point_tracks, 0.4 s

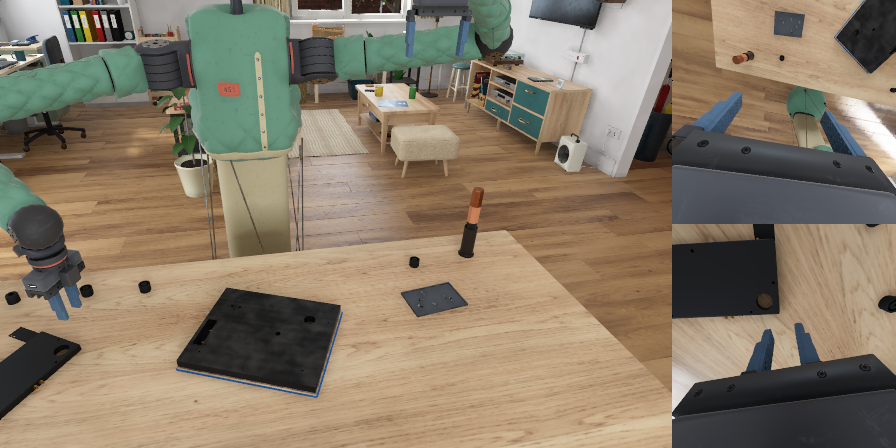R -582 184 940, -2 86 51, 17 -50 85, 30. L 224 -392 977, -1 86 51, -98 9 -17, 110. Base. Camera 758, 1 -86 -51
0: (50.2, 262.8, 0.878)
1: (59.8, 315.2, 0.919)
2: (75.9, 299.9, 0.961)
10: (441.1, -10.1, 0.915)
11: (406.4, 50.7, 0.965)
12: (460.5, 49.5, 0.988)
base: (0.000, 0.000, 0.000)

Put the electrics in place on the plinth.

0: (39.1, 279.6, 0.894)
1: (47.3, 330.1, 0.935)
2: (66.7, 315.1, 0.976)
10: (441.0, -10.0, 0.915)
11: (406.3, 50.7, 0.965)
12: (460.4, 49.6, 0.987)
